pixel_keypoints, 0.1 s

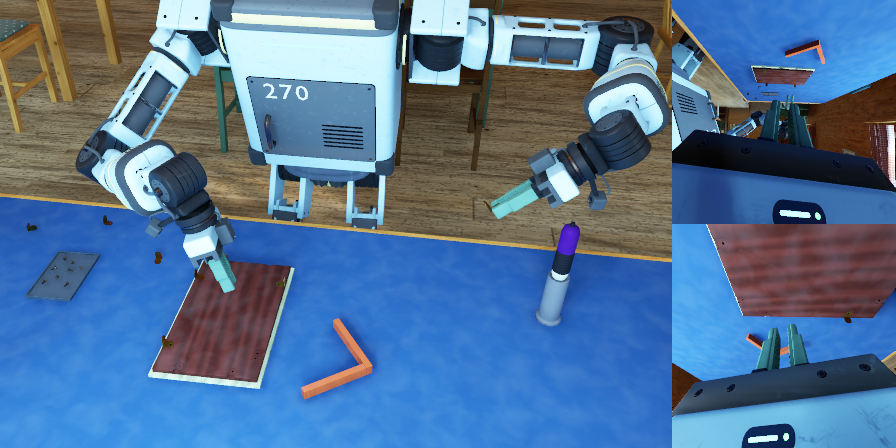R -191 101 1127, 31 83 46, -5 -47 88, 13. L 274 -28 1061, -78 49 38, -17 43 -89, 13. Base. Camera 878, 0 -81 -59

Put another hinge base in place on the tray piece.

R380487506408578502416561499 L697437516634495521634487510 B500500500
